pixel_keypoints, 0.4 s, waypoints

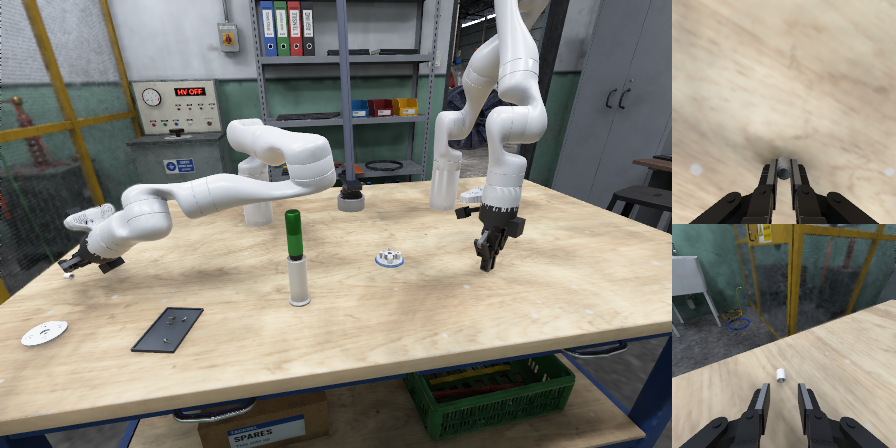R -591 87 726, -80 35 49, 36 -39 85, 30. L 363 86 744, 3 92 40, 78 -27 57, 13. Camera 415, -2 -91 -40

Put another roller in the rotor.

R268529499237561504256547496 L657459485649529482646533489
